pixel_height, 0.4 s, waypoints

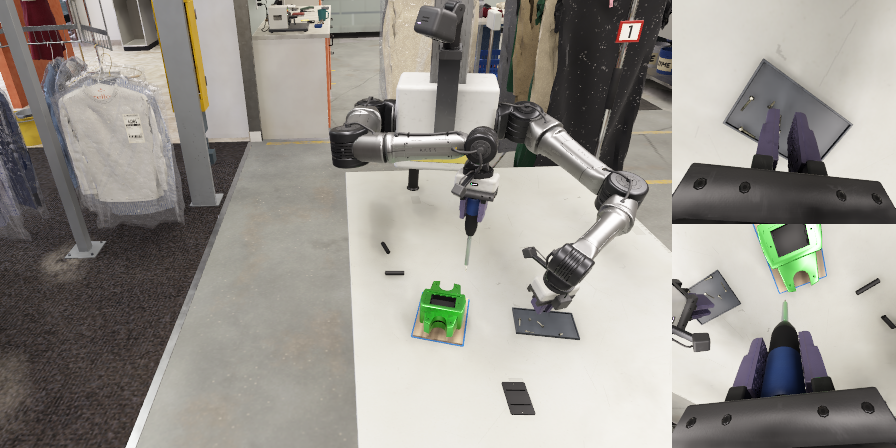R 315 609 1080, -3 100 -6, -89 0 45, 31. L 485 818 981, -8 93 35, 97 -1 25, 13. Base. Camera 878, -1 50 86, 100 3 0

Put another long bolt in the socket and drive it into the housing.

R462226238500517500469 L539313033501499500500 B500500500
